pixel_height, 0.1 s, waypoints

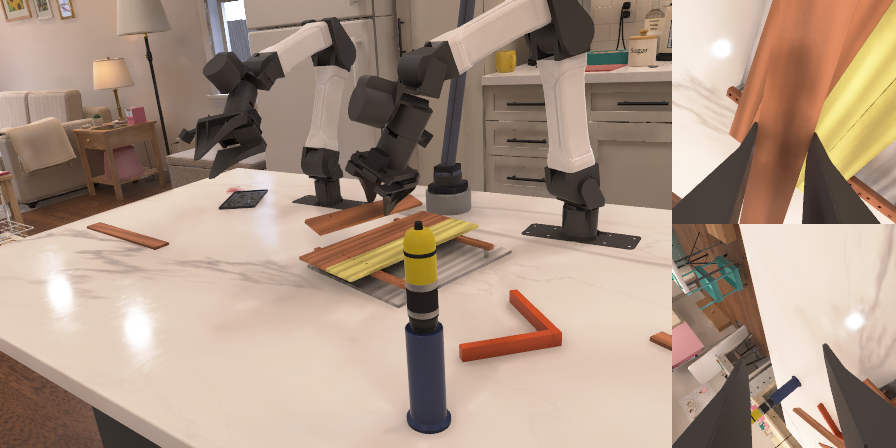R -270 220 1060, -14 57 -81, 27 81 52, 51. L 49 296 951, -45 88 17, 67 46 -58, 34. Camera 411, -3 32 95, 100 10 0

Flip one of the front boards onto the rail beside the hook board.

R179178164525519499499 L412220086483513471497
